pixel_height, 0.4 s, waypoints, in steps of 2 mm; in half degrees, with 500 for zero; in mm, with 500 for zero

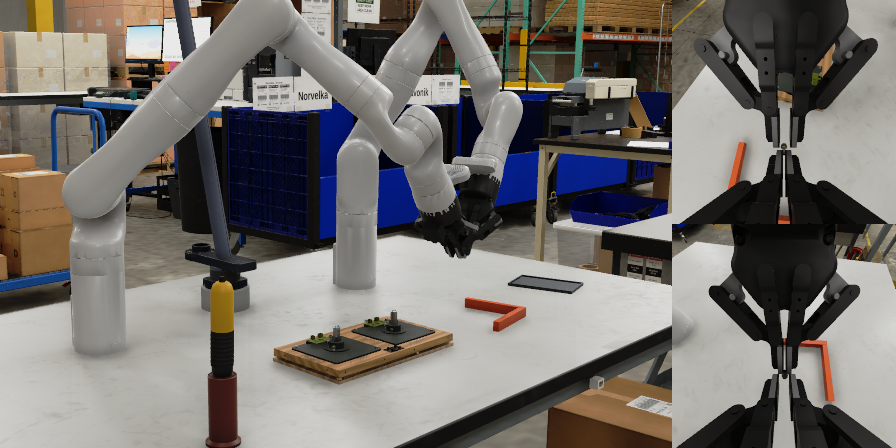R 231 360 1740, 33 74 58, 87 1 -50, 11. L 255 365 1781, -30 81 -51, -87 -1 50, 2. Camera 1275, 0 18 98, 100 -1 0

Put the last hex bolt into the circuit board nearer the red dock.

R454246457500500500489 L463244455500500500498
